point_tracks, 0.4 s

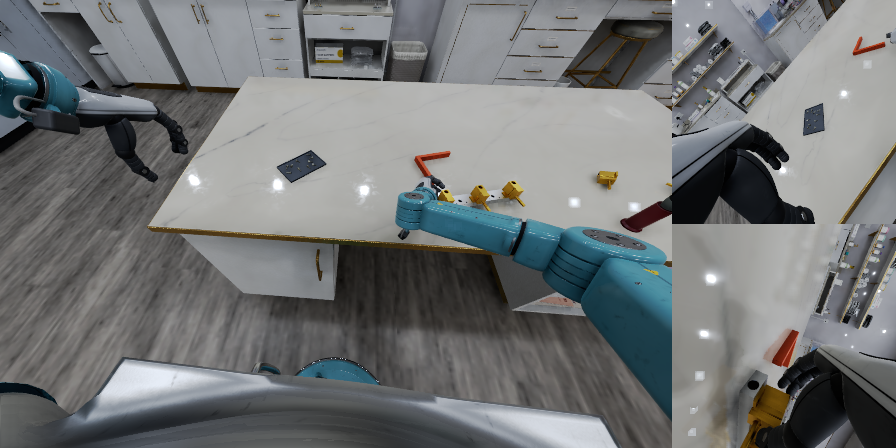R 312 -78 650, 87 14 46, -17 -81 56, 53, tips 15 13 124, 21 80 125, 4 81 125. L -304 -114 399, -1 57 82, -27 79 -55, 60, tips 15 -9 124, 21 -85 125, 4 -84 125. Base. Camera 536, 0 -57 -82
0: (412.9, 187.2, 0.595)
1: (448.0, 205.7, 0.630)
2: (437.0, 187.1, 0.671)
3: (0.015, 0.013, 0.124)
4: (0.021, 0.080, 0.125)
5: (0.004, 0.081, 0.125)
10: (108.8, 87.4, 0.301)
11: (148.0, 174.3, 0.377)
12: (179.0, 145.5, 0.421)
13: (0.015, -0.009, 0.124)
14: (0.021, -0.085, 0.125)
15: (0.004, -0.084, 0.125)
base: (0.000, 0.000, 0.000)

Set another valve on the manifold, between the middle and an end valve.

0: (411.4, 181.3, 0.572)
1: (447.9, 201.4, 0.606)
2: (436.9, 182.3, 0.647)
10: (108.7, 87.2, 0.301)
11: (147.9, 174.2, 0.377)
12: (178.9, 145.4, 0.422)
13: (0.016, -0.009, 0.124)
15: (0.005, -0.085, 0.125)
